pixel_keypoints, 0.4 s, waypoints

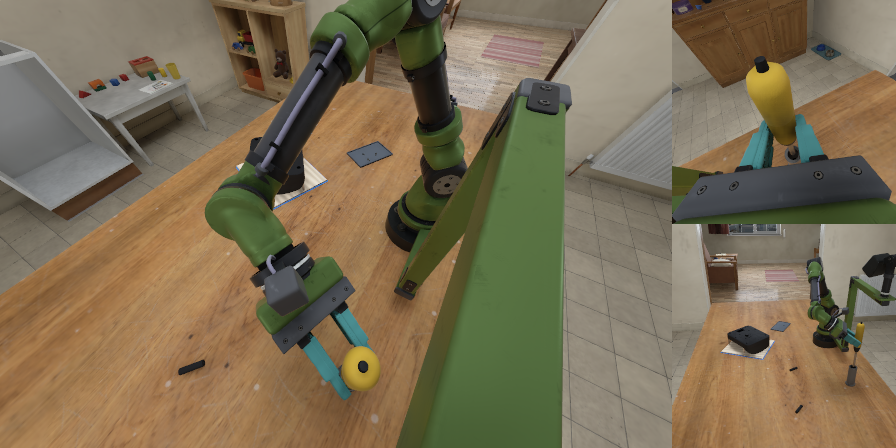R 19 164 256, 55 83 5, -76 53 -38, 33. Camera 537, 0 -59 -81

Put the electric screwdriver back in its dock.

R461596615518702586508720639
